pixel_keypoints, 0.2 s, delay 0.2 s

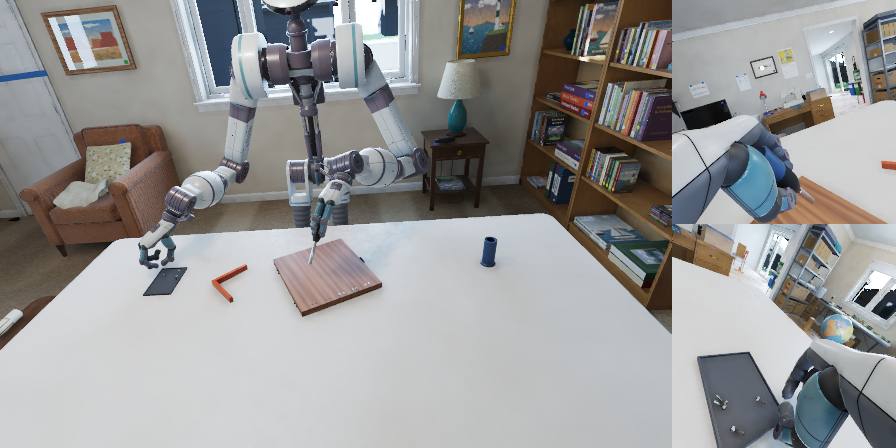R -639 154 1344, 2 93 37, -81 23 -55, 0, tips 24 44 133, 27 72 136, 9 54 93. L -50 19 1164, -27 95 13, 9 -11 99, 21, tips 22 -37 153, 34 -80 154, 9 -75 154. Base. Camera 760, -9 -87 -49

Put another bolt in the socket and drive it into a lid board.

R319519498328562498323564498t500500500i500501500m500500500 L493452500484506493482508506t505470489i496523491m500505498 B500500500
